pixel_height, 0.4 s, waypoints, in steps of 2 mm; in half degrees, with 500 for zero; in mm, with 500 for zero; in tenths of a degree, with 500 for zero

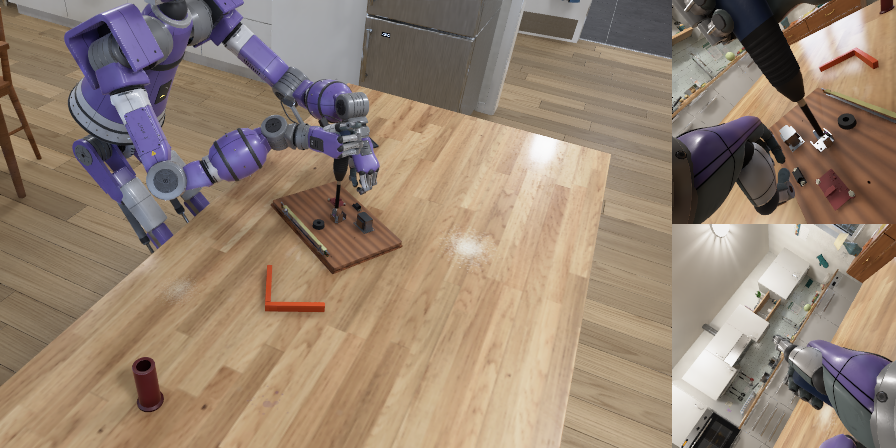R 125 690 1248, 94 -9 34, 34 -4 -94, 0, tips 66 95 80, 21 40 80, 5 38 77, -11 35 75. L 127 885 1285, 0 100 0, -43 0 90, 2, tips 17 -34 106, 19 -59 108, 6 -44 74, -10 -40 66. Base. Camera 1717, 5 62 79, 100 -8 0

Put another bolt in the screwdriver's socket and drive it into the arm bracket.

R364134510499500500500t498500500i500501494m500501494r500501495 L357189416500501499499t500500500i500501500m500500500r500500499 B500500500
